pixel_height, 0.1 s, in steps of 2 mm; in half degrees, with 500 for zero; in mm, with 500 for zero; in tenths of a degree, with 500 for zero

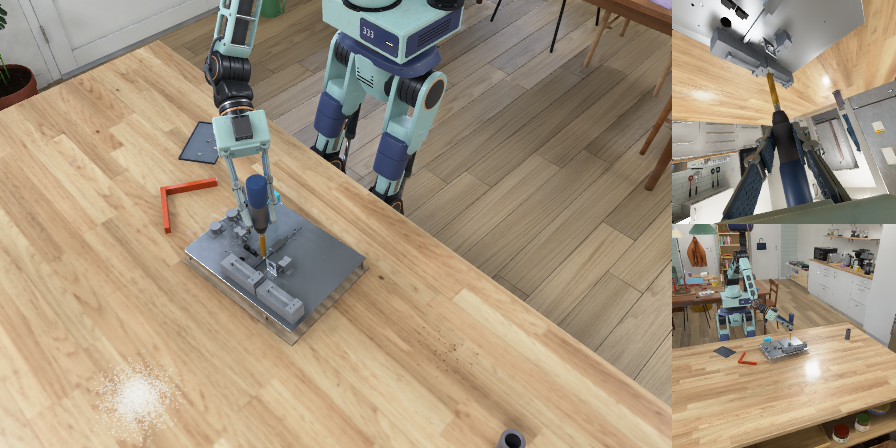R -140 778 700, 23 50 -83, 96 2 28, 29. Base. Camera 1765, 0 75 66, 100 0 0

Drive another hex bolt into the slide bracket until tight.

R260224481499503496471 B500500500
